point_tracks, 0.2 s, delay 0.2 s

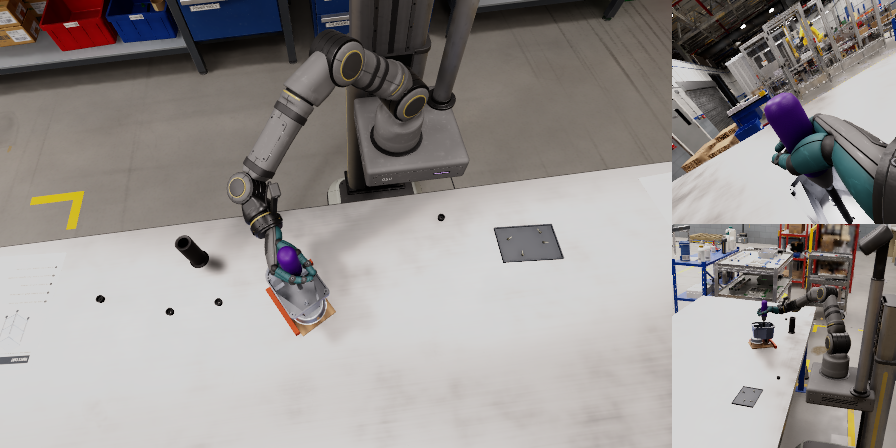R -48 92 705, 91 42 2, -38 84 -39, 0, tips 14 39 103, 18 53 104, 4 41 103. Base. Camera 870, -4 -46 -89
0: (252.5, 245.0, 0.703)
1: (312.0, 266.3, 0.709)
2: (307.8, 275.7, 0.701)
3: (0.014, 0.039, 0.103)
4: (0.018, 0.053, 0.104)
5: (0.004, 0.041, 0.103)
base: (0.000, 0.000, 0.000)

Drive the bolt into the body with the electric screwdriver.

0: (252.5, 244.5, 0.700)
1: (312.2, 265.9, 0.706)
2: (307.9, 275.3, 0.698)
3: (0.012, 0.043, 0.101)
4: (0.018, 0.051, 0.103)
5: (0.004, 0.039, 0.102)
